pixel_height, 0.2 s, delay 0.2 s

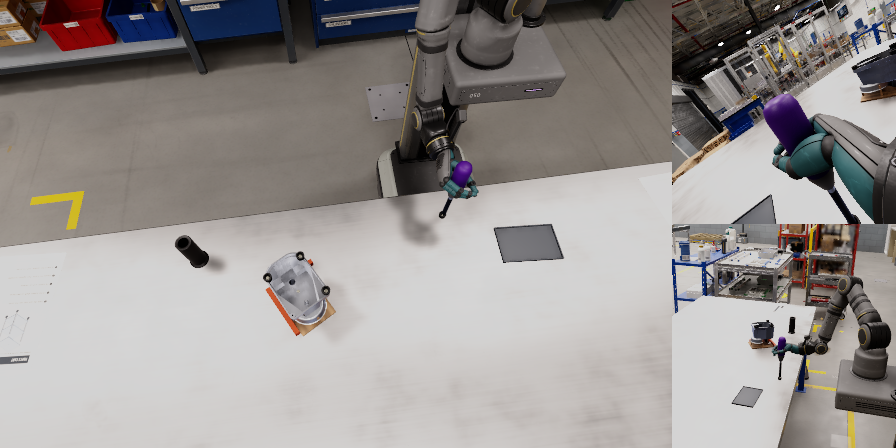R 280 716 445, 78 23 -58, -60 2 -80, 0, tips 12 37 102, 18 48 103, 3 38 104. Base. Camera 870, -4 89 46, 100 4 0

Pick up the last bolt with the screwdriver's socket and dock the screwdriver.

R473192154501500500500t499504499i500499499m500497498 B500500500
